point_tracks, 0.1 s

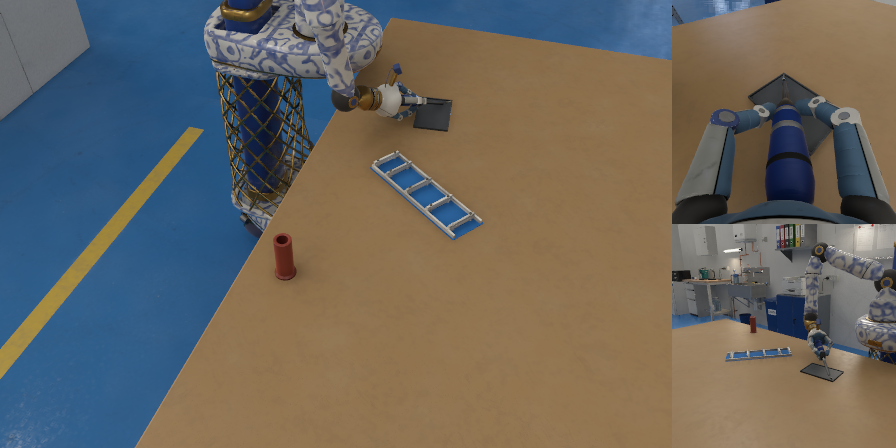R 218 -336 1753, 77 -7 63, 30 92 -27, 20, tips 0 -17 145, 21 10 146, -10 9 145. Base. Camera 1056, -1 -71 -71
0: (382.3, 98.9, 1.678)
1: (411.4, 95.0, 1.759)
2: (416.2, 107.6, 1.748)
3: (0.000, -0.017, 0.145)
4: (0.021, 0.010, 0.146)
5: (-0.010, 0.009, 0.145)
base: (0.000, 0.000, 0.000)

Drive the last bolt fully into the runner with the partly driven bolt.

0: (382.3, 99.4, 1.678)
1: (411.5, 96.1, 1.759)
2: (416.0, 107.9, 1.749)
3: (0.002, 0.012, 0.127)
4: (-0.015, -0.012, 0.117)
5: (0.017, -0.010, 0.122)
